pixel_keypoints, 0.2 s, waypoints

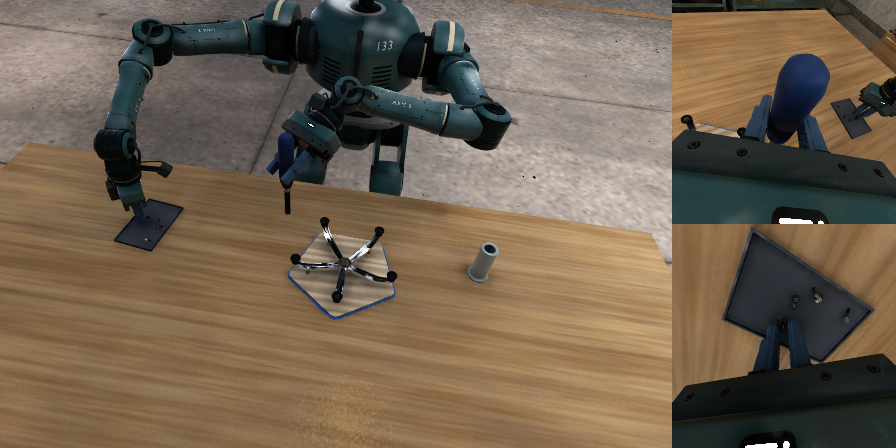R -469 -20 1059, -7 68 73, 44 67 -59, 13. L -109 -100 862, -63 77 -12, -73 -53 43, 31. Base. Camera 808, 6 -68 -73

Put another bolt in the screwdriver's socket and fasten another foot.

R292433504305483504307497504 L482353499440418491448424507 B500499500
